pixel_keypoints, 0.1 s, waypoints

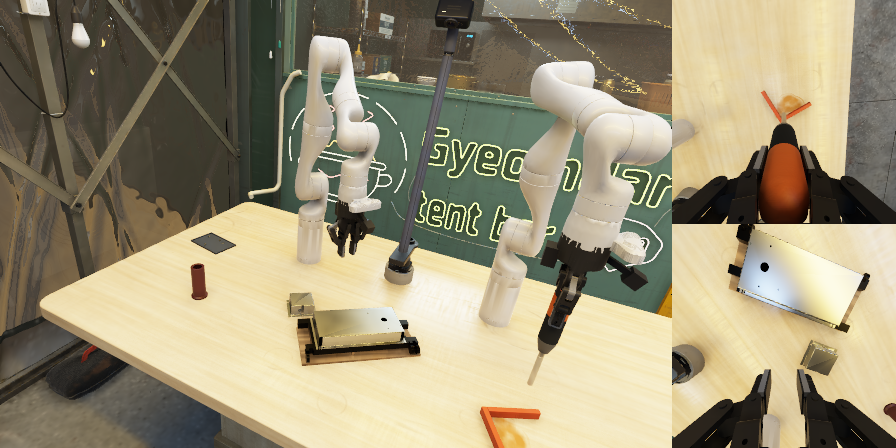R 32 65 1075, -7 91 42, -85 16 -50, 28. L 403 155 697, -8 90 42, -50 33 -80, 35. Camera 1484, 8 -91 -42

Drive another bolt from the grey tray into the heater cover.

R498464525500520524489525525 L743538500719634506721616495
